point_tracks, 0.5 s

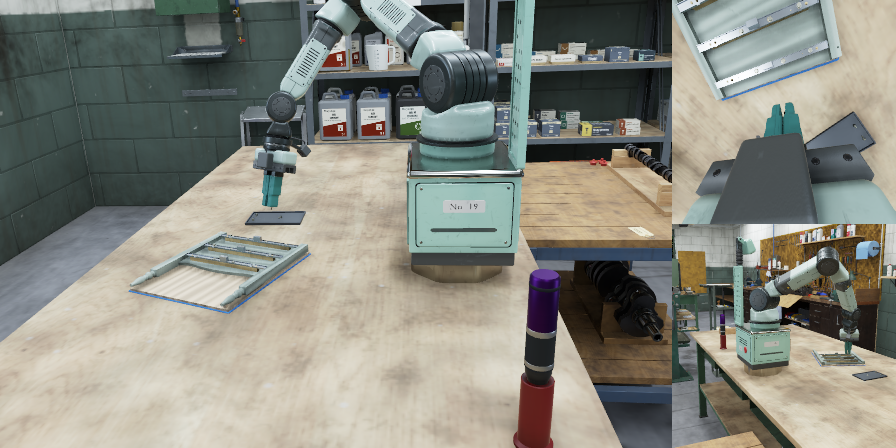R -158 -54 1458, -13 99 10, -81 -16 56, 6. Camera 1284, -5 -94 -33
0: (275.3, 150.6, 1.447)
1: (273.4, 201.3, 1.451)
2: (265.3, 199.8, 1.465)

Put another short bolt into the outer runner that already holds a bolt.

0: (269.2, 168.4, 1.334)
1: (280.3, 219.8, 1.372)
2: (270.7, 218.3, 1.385)
